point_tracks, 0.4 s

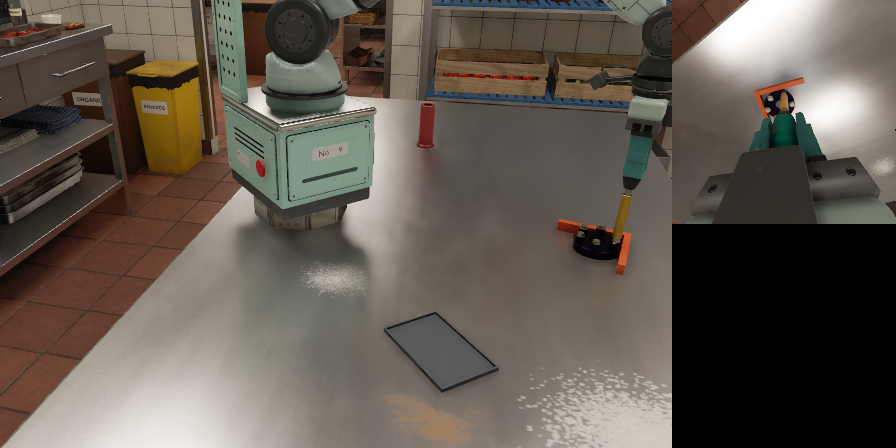R 506 -98 1009, 1 89 46, -55 39 -74, 33. Camera 1318, 0 -89 -46
0: (651.4, 94.9, 0.954)
1: (637.6, 160.2, 1.029)
2: (632.2, 170.2, 0.989)

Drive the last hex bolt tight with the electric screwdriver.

0: (650.3, 98.0, 0.957)
1: (634.9, 165.9, 1.019)
2: (632.9, 169.7, 1.004)
